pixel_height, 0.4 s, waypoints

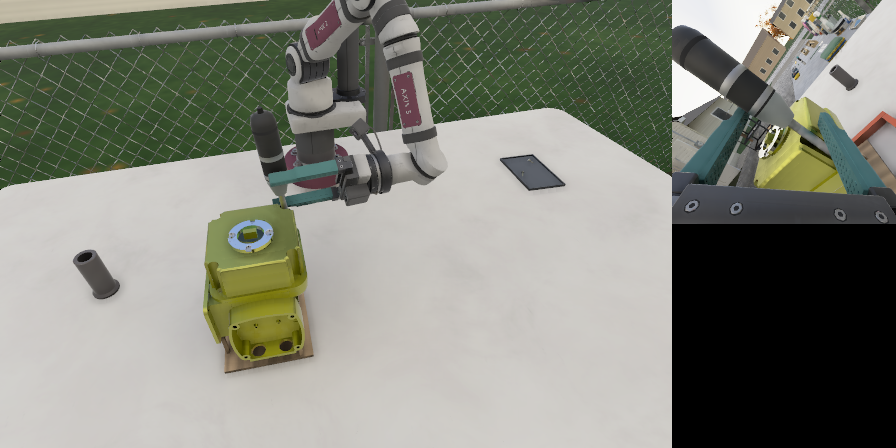R -100 338 469, -96 1 -27, -13 86 50, 80. Camera 561, -2 65 76, 100 4 0

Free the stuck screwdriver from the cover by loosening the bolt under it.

R278191224497500500499
